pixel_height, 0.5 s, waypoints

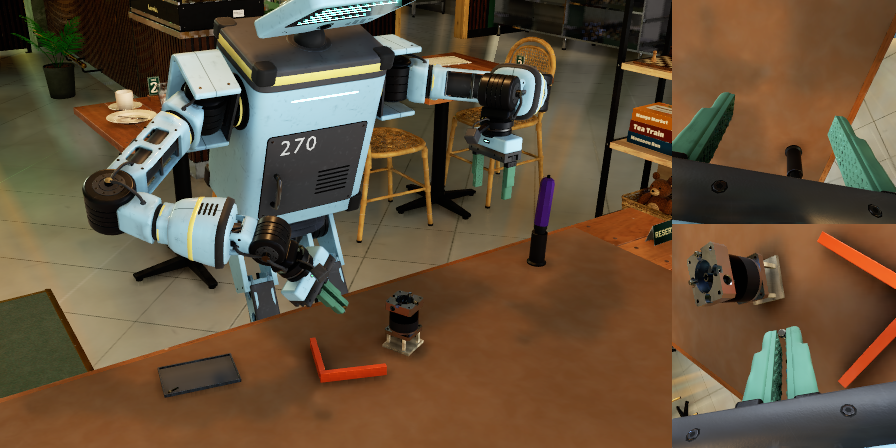R 2 747 1296, 61 77 20, -44 54 -72, 6. L 330 582 1510, 0 100 0, -52 0 85, 80. Camera 870, 0 40 91, 100 1 0

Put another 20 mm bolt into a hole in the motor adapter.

R365295137468444485499 L491186287
